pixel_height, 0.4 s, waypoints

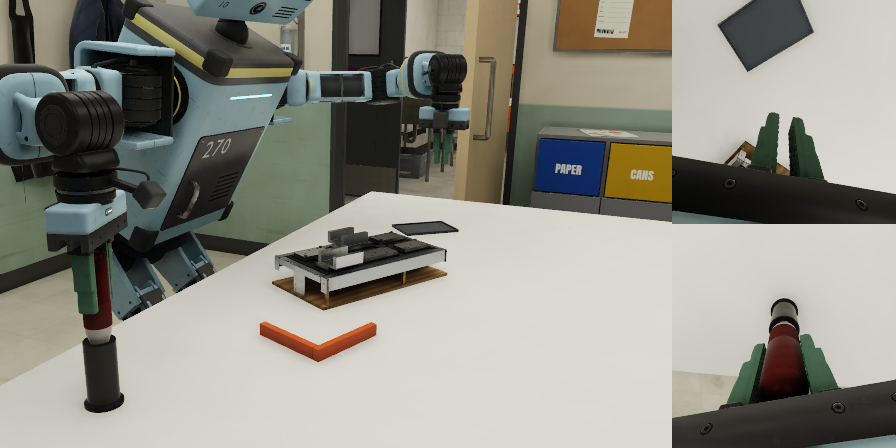R -284 279 699, 0 100 0, -6 0 -100, 33. L 258 220 1474, 0 100 0, 92 0 -39, 12. Base. Camera 422, 0 25 97, 100 -2 0

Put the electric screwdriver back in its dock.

R095297141500500500525 L441158202 B500500500
